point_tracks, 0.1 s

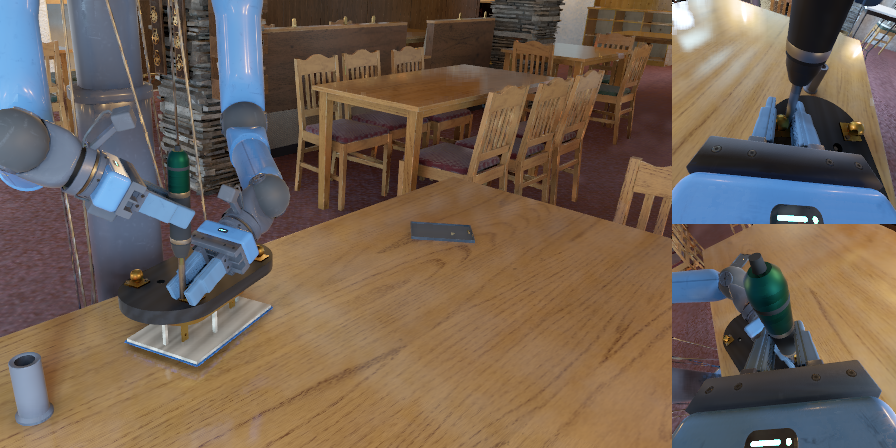R -220 -18 852, 72 36 60, 46 40 -79, 30. L -223 99 900, -48 65 -58, -86 -22 46, 24. Base. Camera 573, 3 -92 -38
0: (96.5, 175.2, 0.780)
1: (173.6, 203.5, 0.871)
2: (182.6, 217.1, 0.832)
10: (231.3, 235.5, 0.970)
11: (173.1, 285.5, 0.910)
12: (195.4, 293.8, 0.890)
base: (0.000, 0.000, 0.000)

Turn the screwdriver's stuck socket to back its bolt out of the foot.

0: (91.7, 173.2, 0.776)
1: (172.9, 203.3, 0.856)
2: (176.6, 209.1, 0.841)
10: (230.3, 236.8, 0.974)
11: (178.8, 289.8, 0.910)
12: (188.8, 293.5, 0.900)
